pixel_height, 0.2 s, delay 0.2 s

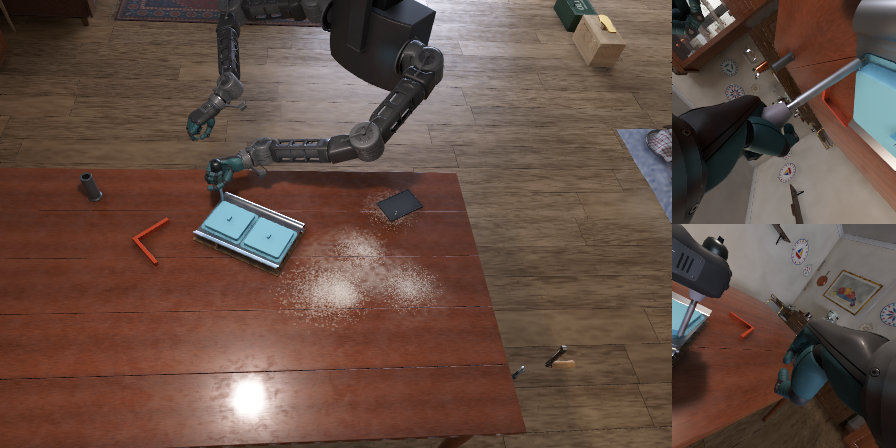R -386 1271 1282, -28 91 -31, -61 -42 -68, 3, tips 17 34 106, 18 60 108, 6 43 74, -10 40 66. L -308 1245 1042, -34 7 -94, 94 -6 -35, 0, tips 36 -61 104, 19 -34 72, 6 -33 72, -9 -30 66. Base. Camera 1419, 6 80 59, 100 -8 0

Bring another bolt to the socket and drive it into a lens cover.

R197139148500500500499t500501500i500500500m500500500r500500499 L209188174500500500500t499498499i502490485m501490485r499489489 B500500500
